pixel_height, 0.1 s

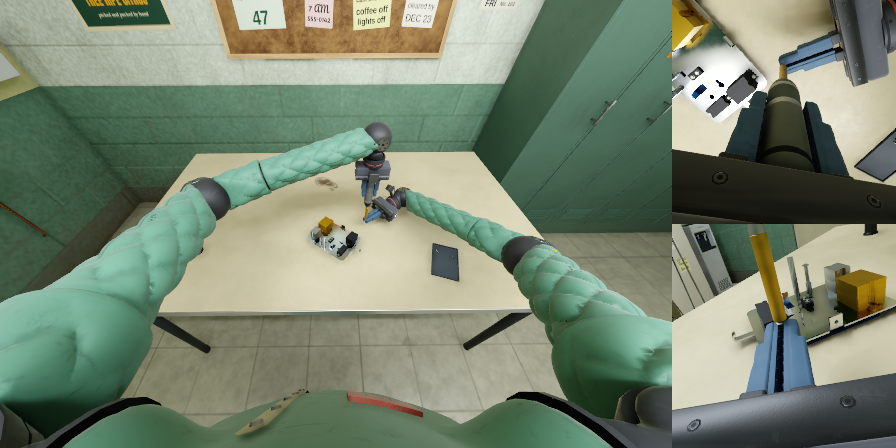R 126 669 630, -81 7 -58, -58 0 82, 3. L 118 526 628, 0 100 1, 100 0 2, 29. Base. Head -1 47. Camera 732, 0 74 67, 100 0 0

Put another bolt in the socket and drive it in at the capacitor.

R366218066500500501503 L368193202500500500471 B500500500
